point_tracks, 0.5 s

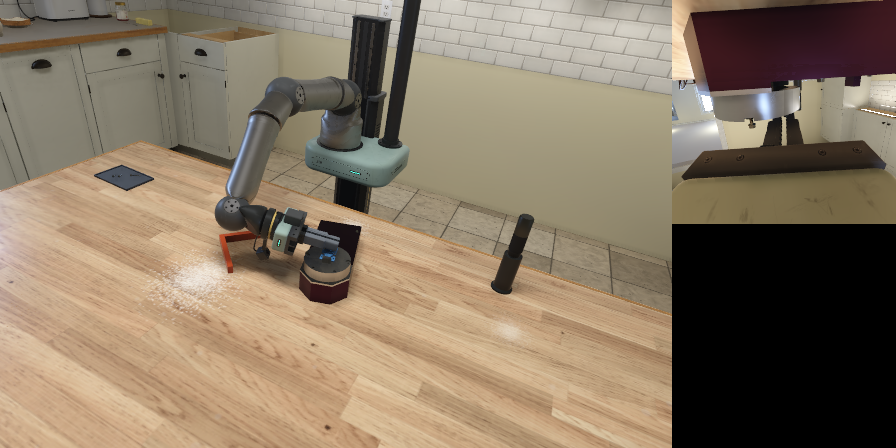R -6 41 912, 96 29 2, 13 -50 86, 6. Base. Camera 617, 8 -84 -53
0: (278.5, 226.1, 0.910)
1: (331.2, 245.5, 0.901)
2: (332.9, 239.0, 0.923)
base: (0.000, 0.000, 0.000)

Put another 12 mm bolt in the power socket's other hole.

0: (278.6, 226.5, 0.911)
1: (330.9, 247.4, 0.897)
2: (333.3, 237.9, 0.929)
